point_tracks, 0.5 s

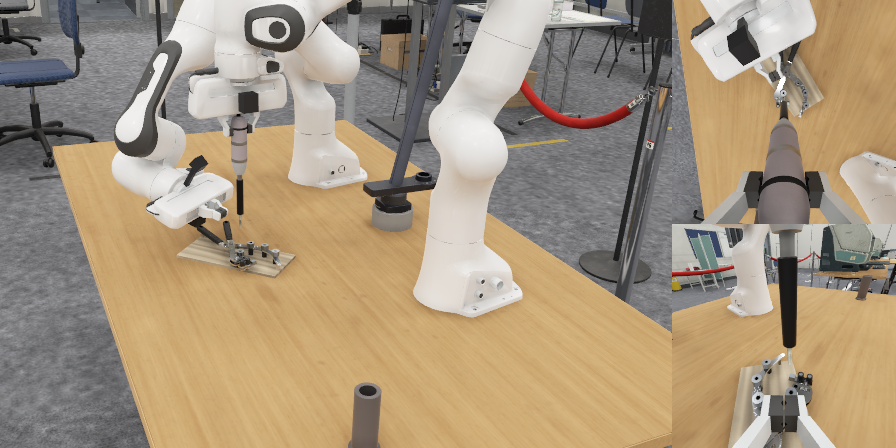R -250 -23 1642, 85 39 -36, -50 38 -78, 1. L -193 -190 1528, -4 91 41, 83 -20 53, 33. Camera 1522, 4 -91 -41
0: (175.1, 190.9, 1.685)
1: (221.4, 210.3, 1.650)
2: (215.2, 214.0, 1.634)
10: (237.0, 67.5, 1.479)
11: (249.6, 125.6, 1.542)
12: (226.1, 129.2, 1.514)

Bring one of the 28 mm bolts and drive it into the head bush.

0: (187.4, 168.5, 1.732)
1: (215.8, 211.0, 1.707)
2: (205.8, 213.8, 1.691)
10: (236.6, 85.4, 1.495)
11: (241.9, 143.5, 1.549)
12: (233.0, 144.9, 1.538)
